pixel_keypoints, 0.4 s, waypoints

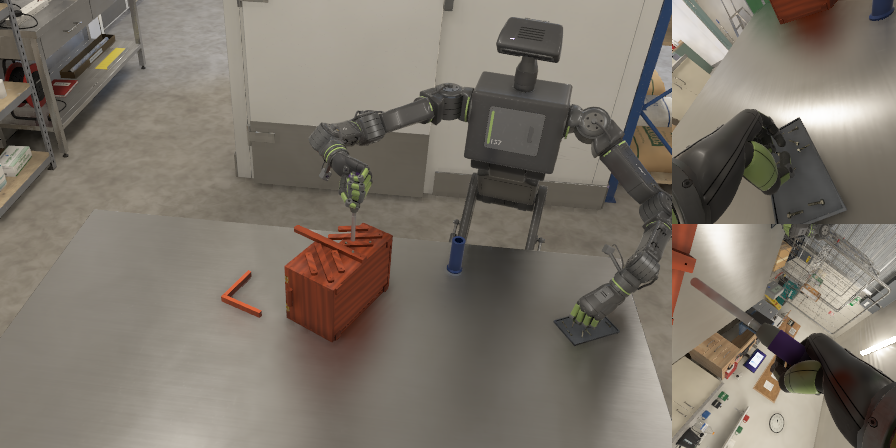R 35 -49 1612, -18 71 -68, 98 22 -3, 0, tips 36 63 103, 20 36 70, 6 35 69, -9 31 65, -21 38 55. L 674 266 1838, -5 73 68, 93 -22 30, 1, tips 18 -35 106, 19 -59 108, 6 -43 74, -10 -40 66, -21 -39 59. Base. Camera 2090, 1 -80 -60

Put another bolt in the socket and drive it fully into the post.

R521414497510463497518465497t499502500i501508488m499509489r500512488l501500501 L758600500746643499742644501t500500500i500500500m500500500r500500500l500500500 B500500500
